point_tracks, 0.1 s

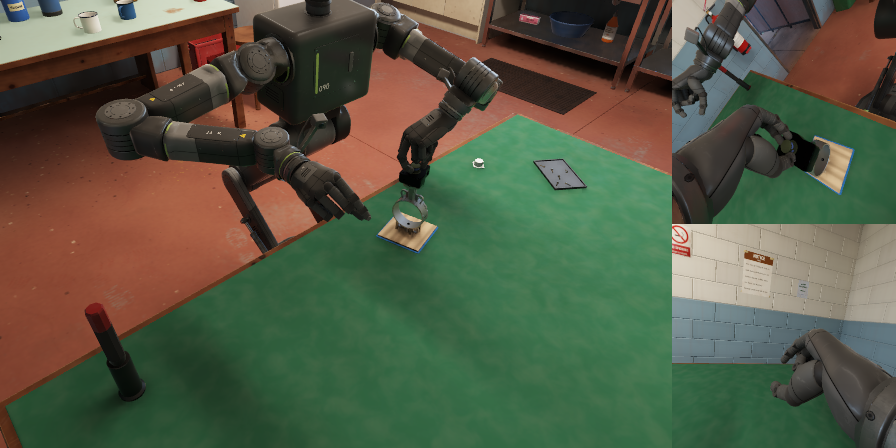R 45 -18 879, 72 68 12, 15 2 -99, 20, tips 15 22 124, 15 71 125, 7 43 74, -10 41 66, -22 39 60. L 185 -137 1146, -1 79 62, 95 -18 25, 19, tips 15 -30 124, 24 -65 125, 6 -65 125, -10 -42 60, -21 -40 54. Base. Camera 835, 0 -77 -64
0: (310.7, 165.7, 0.865)
1: (358.2, 212.9, 0.899)
2: (362.7, 212.8, 0.860)
3: (0.015, 0.022, 0.124)
4: (0.015, 0.071, 0.125)
5: (0.007, 0.043, 0.074)
6: (-0.010, 0.041, 0.066)
7: (-0.022, 0.039, 0.060)
10: (421.8, 115.4, 1.072)
11: (423.3, 162.1, 1.151)
12: (407.8, 164.7, 1.141)
13: (0.015, -0.030, 0.124)
14: (0.024, -0.065, 0.125)
15: (0.006, -0.065, 0.125)
16: (-0.010, -0.042, 0.060)
17: (-0.021, -0.040, 0.054)
base: (0.000, 0.000, 0.000)

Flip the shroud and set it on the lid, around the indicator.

0: (310.8, 165.7, 0.865)
1: (358.3, 212.8, 0.899)
2: (362.7, 212.7, 0.860)
5: (0.006, 0.044, 0.074)
6: (-0.010, 0.041, 0.065)
7: (-0.022, 0.040, 0.059)
10: (421.8, 115.5, 1.072)
11: (424.6, 161.9, 1.152)
12: (406.5, 165.0, 1.140)
13: (0.015, -0.026, 0.124)
14: (0.024, -0.069, 0.125)
15: (0.006, -0.069, 0.125)
16: (-0.010, -0.041, 0.060)
